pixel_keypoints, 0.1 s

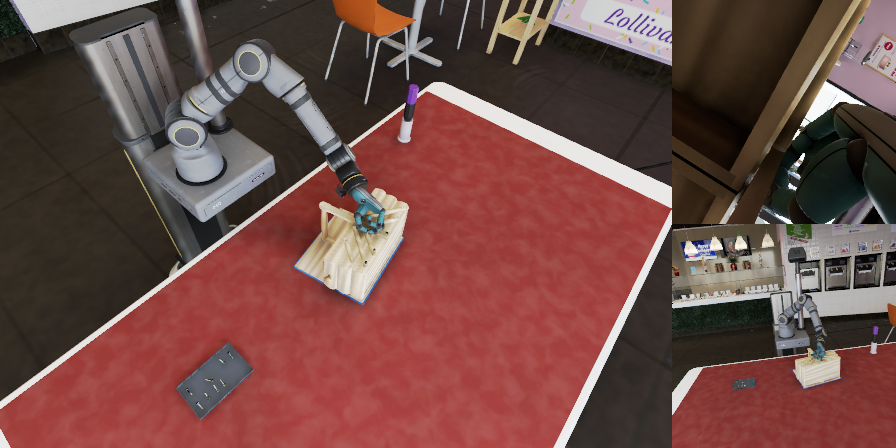R 78 25 980, -20 93 -30, 98 18 -11, 0, tips 15 34 90, 16 44 91, 6 36 59. Base. Camera 946, 1 -61 -79

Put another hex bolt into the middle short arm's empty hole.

R539448500525512501536516500t500501499i500499499m500500500
